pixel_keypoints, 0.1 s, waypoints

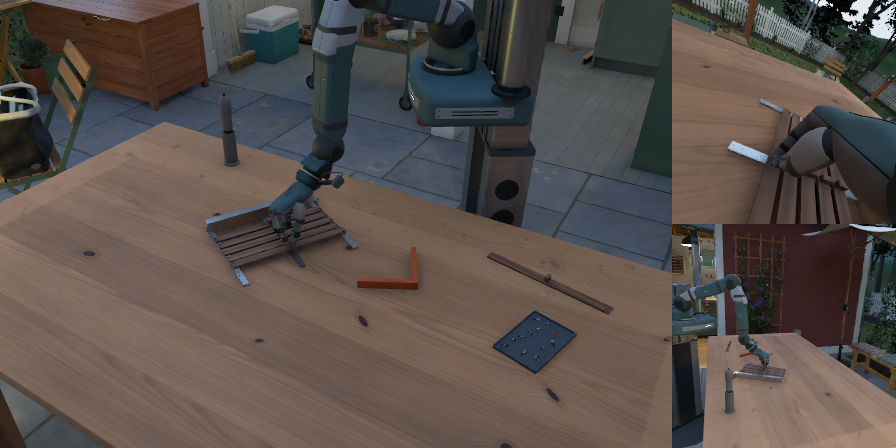R -111 39 1476, 4 95 31, -94 14 -30, 0, tips 15 39 124, 17 51 125, 6 45 63. Base. Camera 880, -1 -83 -55

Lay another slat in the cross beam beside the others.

R450451501456524501448525501t502507498i501493498m500500500 B501500500
